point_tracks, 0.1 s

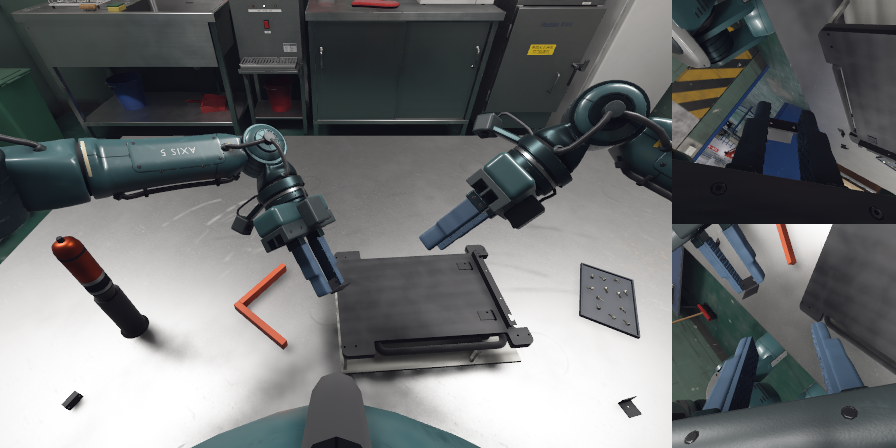R 132 19 415, -68 62 40, 55 6 84, 46. L -11 81 450, 46 89 -5, 52 -23 82, 23. Base. Head 0 44. Camera 1323, 0 -72 -69
0: (522.0, 174.8, 0.368)
1: (429.6, 237.2, 0.388)
2: (444.0, 238.3, 0.443)
10: (287.9, 205.5, 0.456)
11: (335.1, 275.7, 0.468)
12: (318.4, 287.3, 0.433)
base: (0.000, 0.000, 0.000)
head: (0.001, 0.767)

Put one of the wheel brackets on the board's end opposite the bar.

0: (507.3, 179.8, 0.370)
1: (416.4, 241.4, 0.384)
2: (425.0, 236.3, 0.444)
10: (305.0, 198.2, 0.464)
11: (355.3, 266.1, 0.465)
12: (344.7, 273.0, 0.429)
